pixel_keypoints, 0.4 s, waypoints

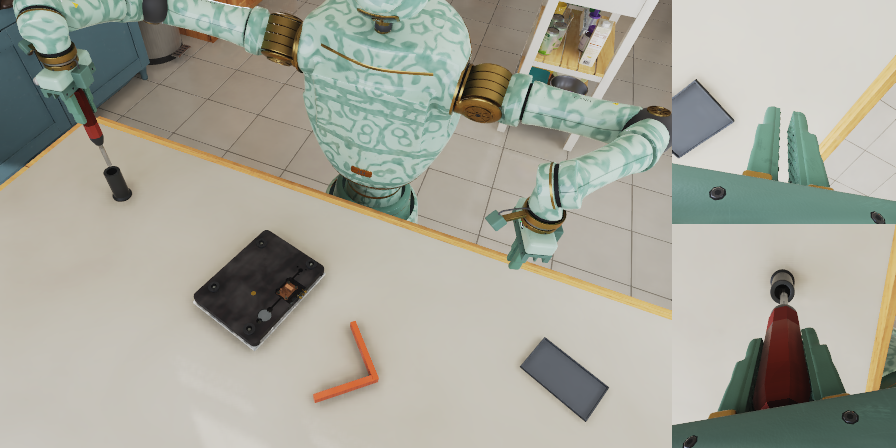R -543 -241 999, -5 62 78, 22 -76 62, 30. L 348 70 899, -5 63 77, 8 -77 63, 9. Base. Camera 1671, 4 -63 -78

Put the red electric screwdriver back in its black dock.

R237292542254368541263352534 L700495500674541503678563499 B500500500
